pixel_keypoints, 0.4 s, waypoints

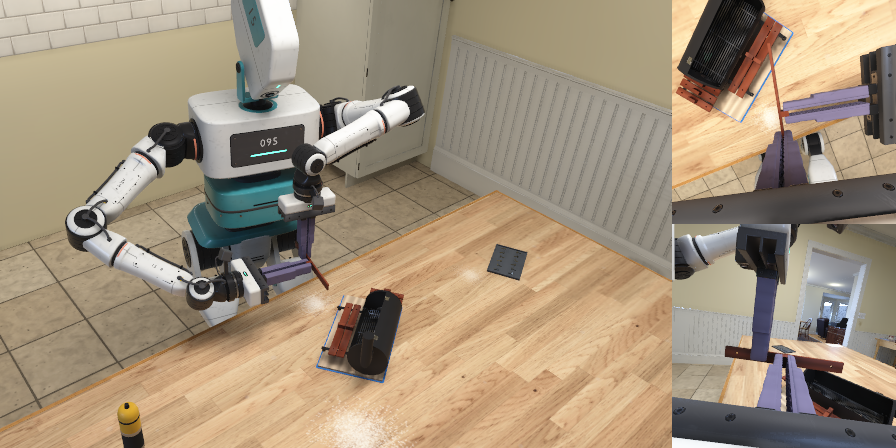R -76 104 1512, 89 -21 41, 46 52 -73, 7. L -77 71 1543, -6 83 55, -90 19 -40, 3. Base. Camera 1094, 6 -83 -55

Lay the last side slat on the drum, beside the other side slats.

R422580500467558498469566501 L470480499461544498475539502 B500500500
